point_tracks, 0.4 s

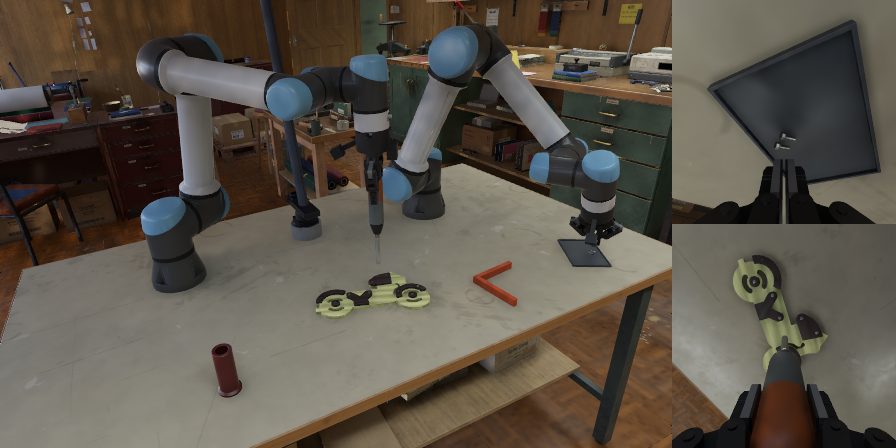R 90 -72 1053, 8 90 43, 20 -44 88, 35. L 712 41 1259, 33 64 69, -83 -15 54, 2. Camera 1445, -7 -90 -44
0: (371.8, 140.7, 1.001)
1: (372.7, 196.2, 1.029)
2: (375.8, 187.2, 1.077)
10: (596.1, 208.9, 1.176)
11: (589.0, 237.3, 1.264)
12: (598.0, 238.6, 1.253)

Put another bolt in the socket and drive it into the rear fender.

0: (371.8, 140.3, 1.001)
1: (373.7, 192.9, 1.043)
2: (374.8, 189.5, 1.062)
10: (587.7, 217.4, 1.184)
11: (588.0, 241.2, 1.272)
12: (597.8, 244.4, 1.254)
